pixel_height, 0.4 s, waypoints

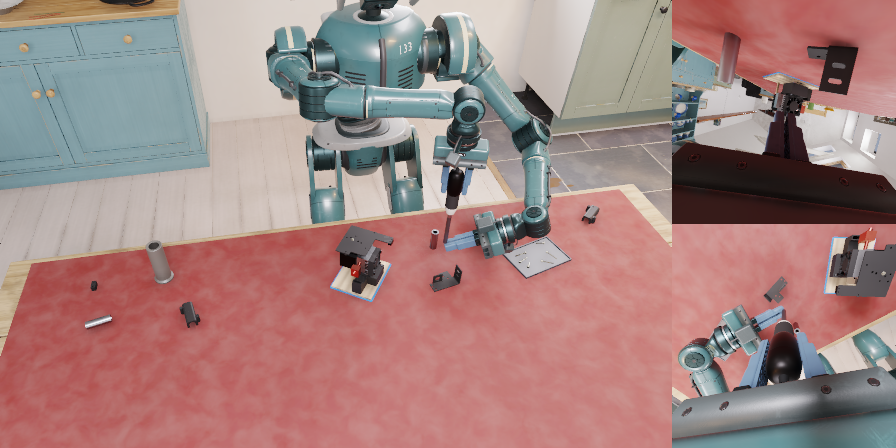R 254 759 943, 0 100 0, -98 0 18, 34. L 266 939 942, -93 36 1, -1 0 -100, 3. Base. Camera 1029, -1 68 74, 100 1 0

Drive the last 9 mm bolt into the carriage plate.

R453188265500500500466 L448244090500500510503 B500500500
